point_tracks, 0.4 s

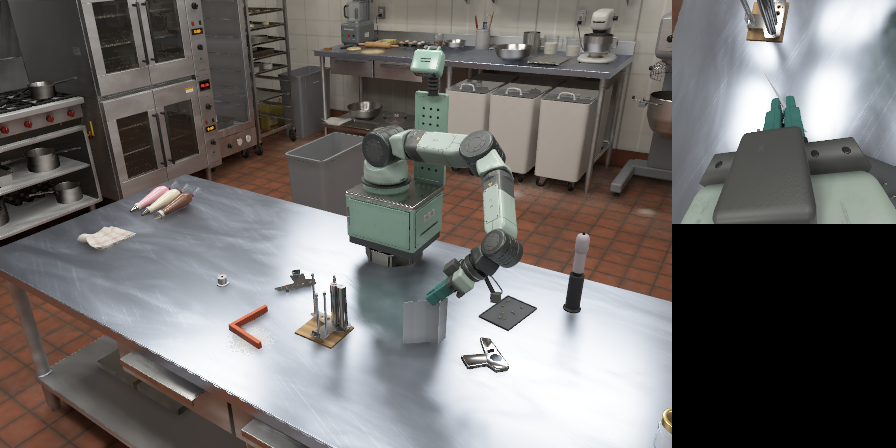R 247 186 1460, -63 57 52, 32 -42 85, 8. Camera 947, -4 -90 -43
0: (467.8, 271.0, 1.398)
1: (431.3, 299.0, 1.448)
2: (433.2, 293.2, 1.472)

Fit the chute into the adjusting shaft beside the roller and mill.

0: (460.0, 265.2, 1.419)
1: (426.7, 299.0, 1.450)
2: (425.7, 292.8, 1.476)
